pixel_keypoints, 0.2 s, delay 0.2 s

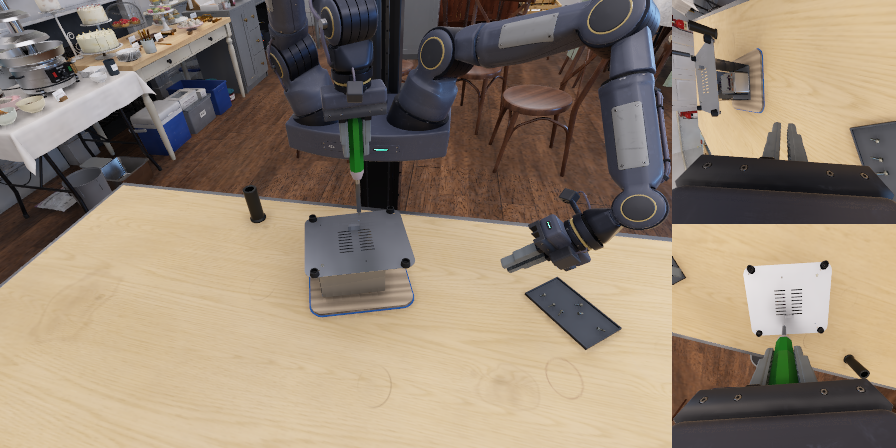R 39 -147 677, 8 75 66, -99 13 -2, 27. L 351 81 699, -63 47 62, 77 51 39, 9. Camera 657, -8 -75 -66

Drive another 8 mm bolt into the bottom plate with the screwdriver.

R516293499524385499514387500 L741517502692575497679556519
